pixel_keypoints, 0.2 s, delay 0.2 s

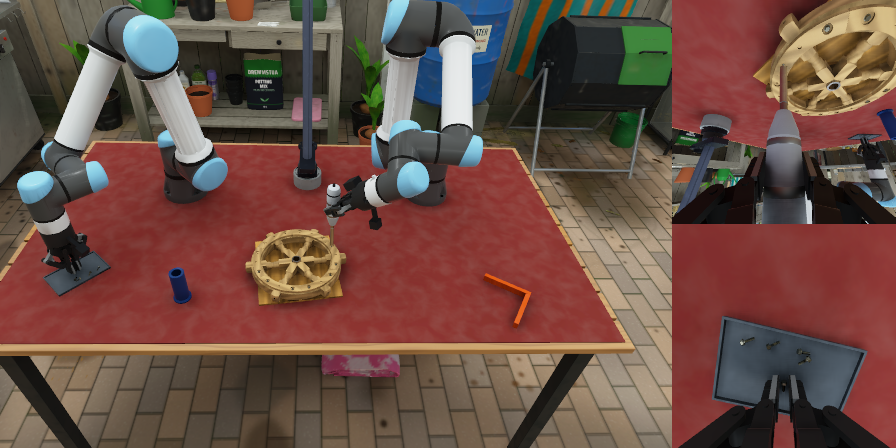R -738 115 1312, -5 75 66, -46 57 -68, 10. L -1 -49 1286, -66 20 73, -56 52 -65, 37. Camera 1001, 4 -76 -65

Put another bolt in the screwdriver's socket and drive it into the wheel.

R218503492237545493228555492 L529456500494478502503466497
